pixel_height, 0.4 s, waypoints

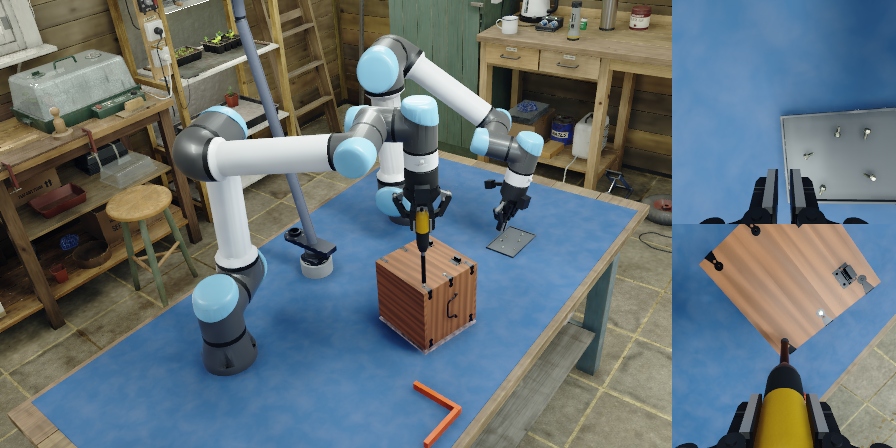R 122 792 1210, 0 100 0, 100 0 -7, 29. L 407 1083 1611, -23 97 0, 73 17 66, 8. Camera 1183, -5 54 84, 100 10 0

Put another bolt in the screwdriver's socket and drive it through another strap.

R421221392500500500490 L508225057498518475501
